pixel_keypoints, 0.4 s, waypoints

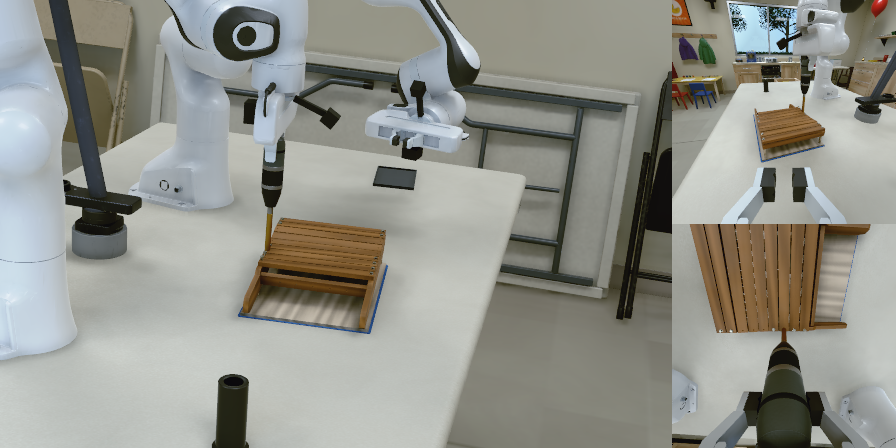R -106 -126 1813, -7 94 34, -14 33 -93, 37. L 131 -165 2127, -44 34 -83, -89 -22 39, 14. Camera 751, 8 -94 -34

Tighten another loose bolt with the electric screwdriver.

R441277498439378489436382507
